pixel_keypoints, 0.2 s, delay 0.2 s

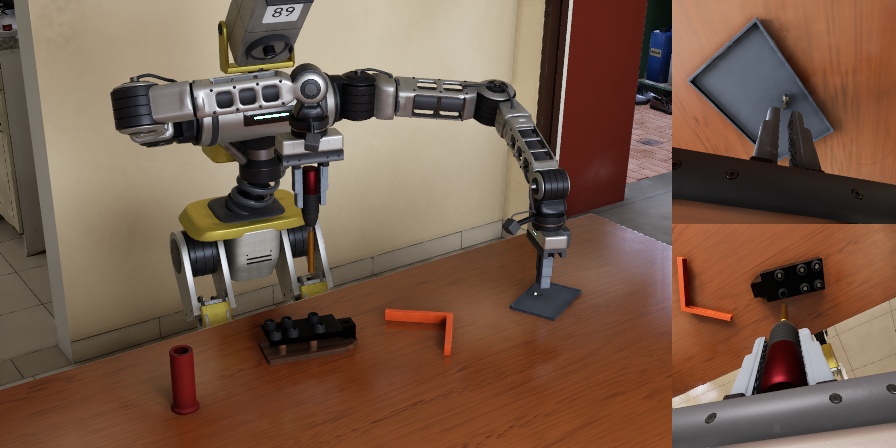R -46 -45 1733, 1 92 39, -95 13 -29, 32. L 424 115 1996, 1 92 39, -12 -39 91, 11. Base. Camera 916, 0 -92 -39

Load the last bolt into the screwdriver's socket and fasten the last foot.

R472364500484458499463462501 L709503500702578500707588500 B500500500
